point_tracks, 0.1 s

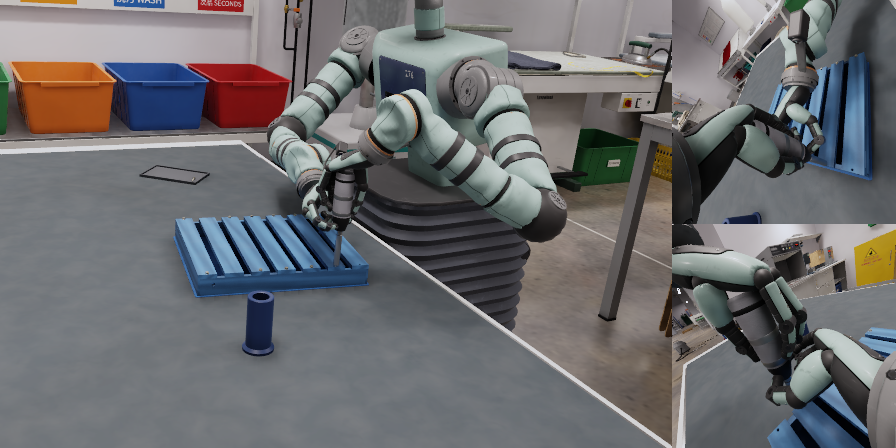R 12 7 1292, 68 63 -37, -61 22 -76, 11, tips 14 23 90, 14 55 91, 5 38 53. L 10 -32 1286, -9 93 35, 92 22 -34, 26, tips 13 -18 104, 20 -55 105, 5 -57 105. Base. Camera 567, 9 -93 -35
0: (296.1, 185.0, 1.337)
1: (347.1, 224.9, 1.304)
2: (336.3, 228.9, 1.281)
3: (0.014, 0.023, 0.090)
4: (0.014, 0.055, 0.091)
5: (0.005, 0.038, 0.053)
10: (347.8, 137.5, 1.244)
11: (353.2, 207.5, 1.278)
12: (329.0, 202.0, 1.293)
13: (0.013, -0.018, 0.104)
14: (0.020, -0.055, 0.105)
15: (0.005, -0.057, 0.105)
base: (0.000, 0.000, 0.000)

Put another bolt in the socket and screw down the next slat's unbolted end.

0: (296.3, 185.6, 1.337)
1: (345.4, 226.3, 1.300)
2: (338.4, 228.9, 1.285)
3: (0.016, 0.035, 0.085)
4: (0.017, 0.040, 0.084)
10: (348.0, 139.2, 1.245)
11: (349.4, 208.1, 1.281)
12: (333.0, 204.4, 1.292)
13: (0.014, -0.042, 0.097)
14: (0.018, -0.043, 0.102)
15: (0.005, -0.045, 0.100)
